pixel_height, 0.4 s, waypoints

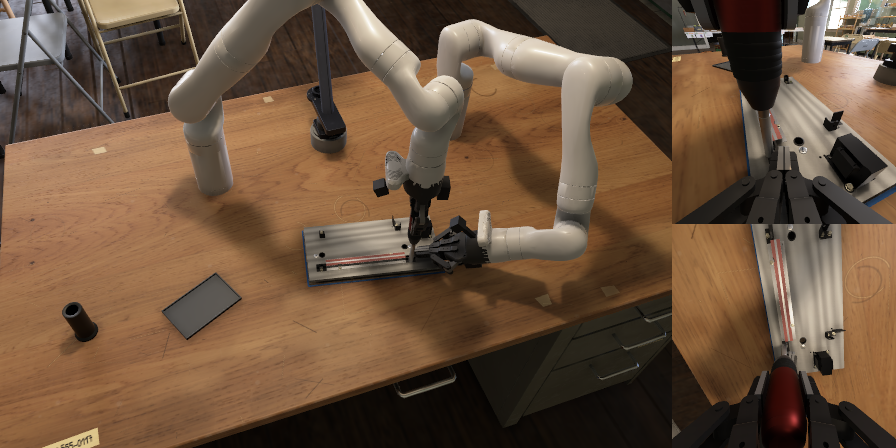R 168 942 784, 0 100 0, 2 0 100, 33. L 203 1069 795, -89 41 20, 22 0 98, 0. Camera 1109, 0 77 63, 100 0 0

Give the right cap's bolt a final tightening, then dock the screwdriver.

R415221161500501500490 L422251038500500500500
